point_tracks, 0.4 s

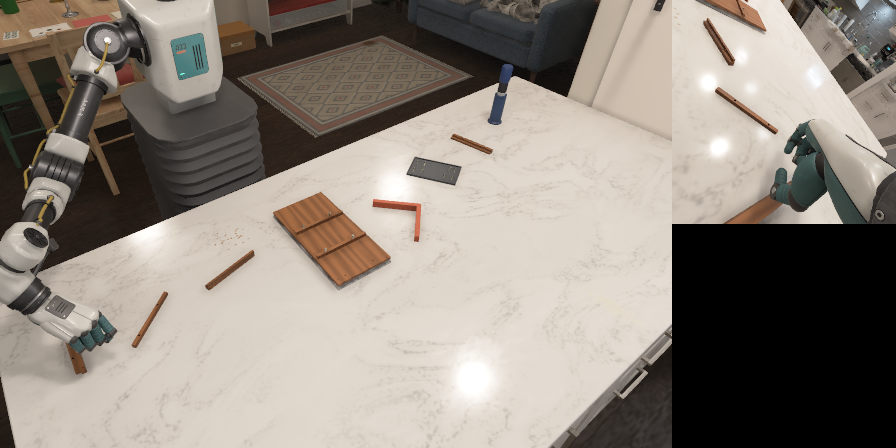R -486 234 936, 1 74 67, 98 13 -15, 12, tips 17 27 106, 18 66 108, 7 43 74, -10 40 66, -22 39 60. Base. Camera 832, -1 -74 -67
0: (70.3, 301.9, 0.856)
1: (86.2, 338.2, 0.939)
2: (100.7, 340.8, 0.934)
3: (0.017, 0.027, 0.106)
4: (0.018, 0.066, 0.108)
5: (0.007, 0.043, 0.074)
6: (-0.010, 0.040, 0.066)
7: (-0.022, 0.039, 0.060)
base: (0.000, 0.000, 0.000)

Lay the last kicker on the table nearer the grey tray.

0: (75.2, 300.1, 0.862)
1: (92.0, 336.7, 0.944)
2: (104.4, 338.8, 0.940)
3: (0.018, 0.030, 0.106)
4: (0.018, 0.063, 0.107)
5: (0.007, 0.043, 0.072)
6: (-0.010, 0.040, 0.064)
7: (-0.021, 0.039, 0.058)
